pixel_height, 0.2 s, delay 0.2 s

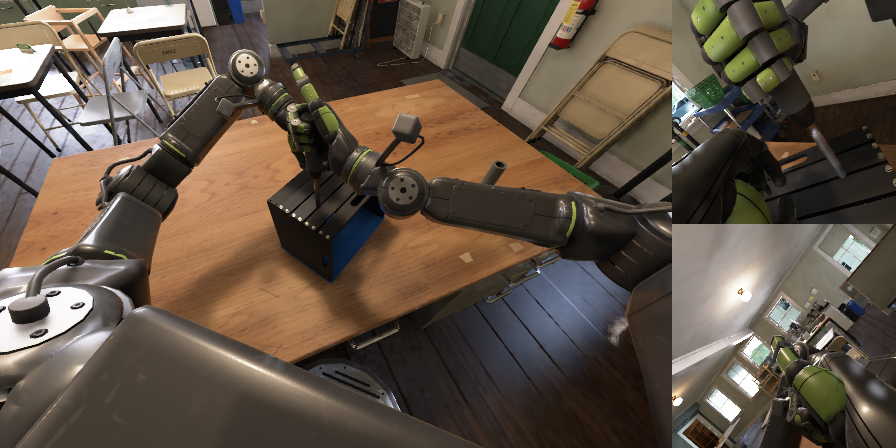R -98 210 341, -99 -11 -1, 1 -17 99, 0, tips 64 95 80, 22 34 63, 6 32 58, -12 29 54, -28 41 70. L -34 368 409, 23 95 -22, -88 30 37, 2, tips 18 -34 107, 18 -60 108, 6 -43 74, -10 -41 66, -21 -39 59. Base. Camera 610, 0 81 59, 100 0 0

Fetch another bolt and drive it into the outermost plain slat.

R248103427500500500500t500500500i500502499m500504498r500503496l500500498 L291168245501500500499t500500500i500500500m500500500r500500500l500500500 B500500500
